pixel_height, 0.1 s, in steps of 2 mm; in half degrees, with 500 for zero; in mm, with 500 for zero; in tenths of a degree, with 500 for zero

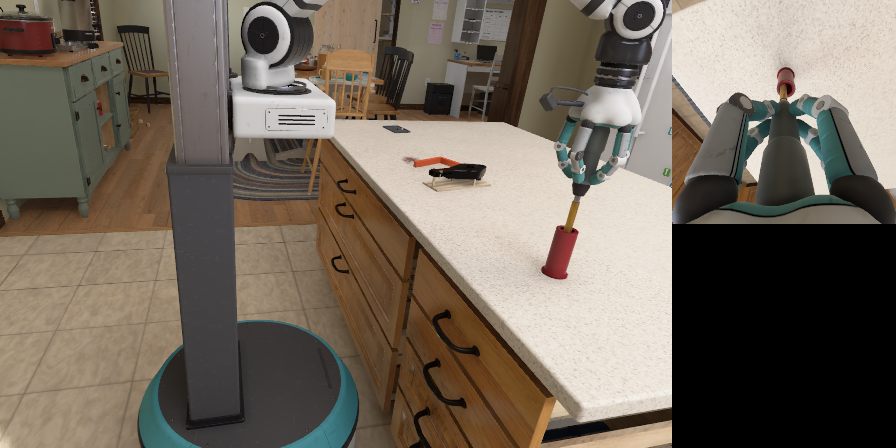R 457 218 755, 0 100 -1, 82 0 57, 23, tips 0 -23 146, 21 -7 146, 10 16 146, -10 14 146, -18 -6 146. Base. Camera 1184, 3 41 91, 100 -6 0

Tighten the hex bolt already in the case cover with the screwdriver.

R591156498500500500485t500531479i460512467m477465465r523468465l539512466 B500500500
